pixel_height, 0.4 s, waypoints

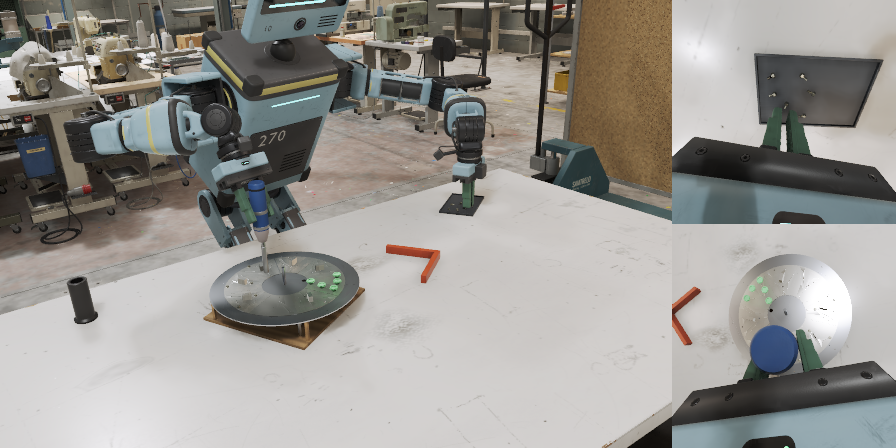R -184 458 1149, 34 86 -38, -74 0 -67, 34. L 333 619 1558, 1 100 -1, 58 0 82, 9. Base. Camera 645, -2 39 92, 100 6 0

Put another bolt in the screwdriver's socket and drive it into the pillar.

R259213188501500500466 L468202024500500500501 B500500500
